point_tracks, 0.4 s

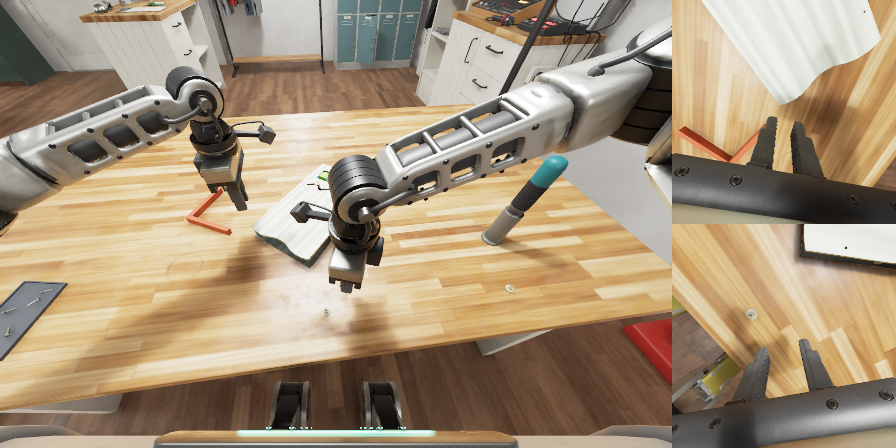R 24 95 419, 0 64 77, 22 -75 63, 35. L -201 -50 488, 0 64 77, 17 75 -63, 18. Base. Head 0 50. Camera 471, 0 -64 -77
0: (352.0, 235.8, 0.327)
1: (345.2, 289.0, 0.402)
2: (350.6, 262.1, 0.437)
10: (218.7, 149.5, 0.396)
11: (239.8, 206.0, 0.476)
12: (241.4, 193.7, 0.500)
base: (0.000, 0.000, 0.000)
head: (0.000, 0.872)

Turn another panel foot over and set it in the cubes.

0: (320.5, 264.3, 0.326)
1: (320.1, 313.0, 0.400)
2: (326.3, 283.9, 0.435)
10: (218.5, 149.5, 0.396)
11: (239.6, 205.9, 0.476)
12: (241.3, 193.7, 0.500)
base: (0.000, 0.000, 0.001)
head: (0.001, 0.870)
